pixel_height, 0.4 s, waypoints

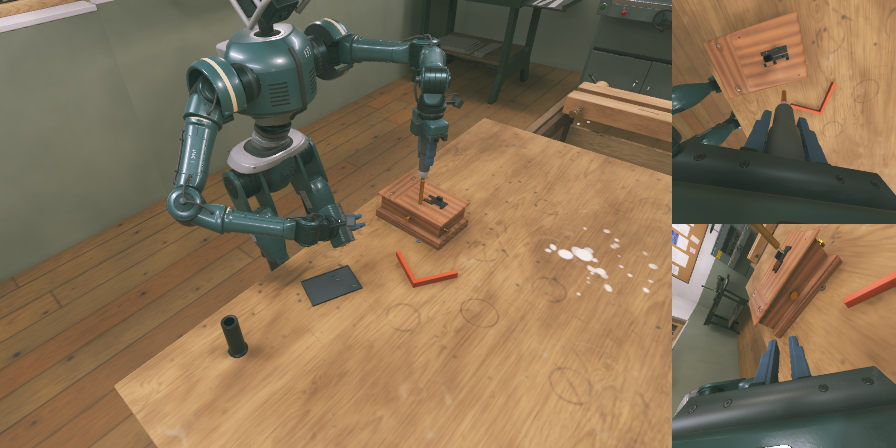R 30 792 945, 64 41 65, 35 60 -72, 15. L 209 607 978, -1 100 1, 29 1 -96, 35. Base. Camera 905, -3 65 76, 100 5 0

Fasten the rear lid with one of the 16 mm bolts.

R358229103518528548500 L444163286500500499465 B500500500
